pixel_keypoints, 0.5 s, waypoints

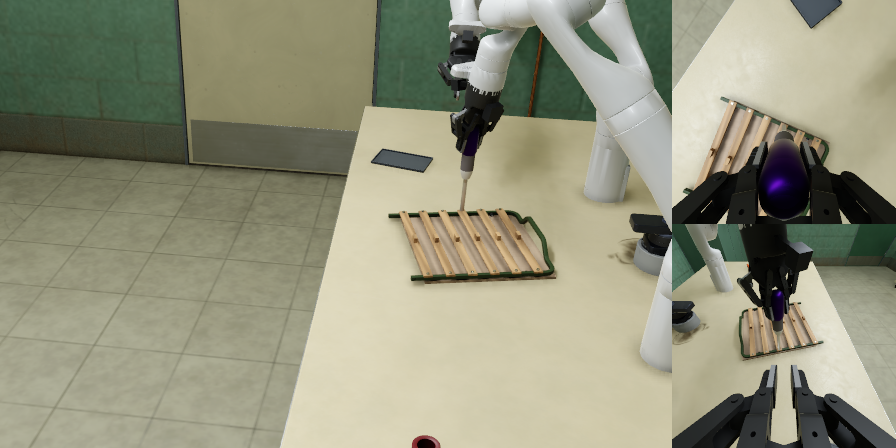R 308 -325 1929, -11 88 -46, -99 -8 9, 15. L 301 -188 1783, -13 77 63, 86 -23 45, 36. Camera 884, 3 -88 -48

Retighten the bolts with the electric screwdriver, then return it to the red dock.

L645303500635372495628373504
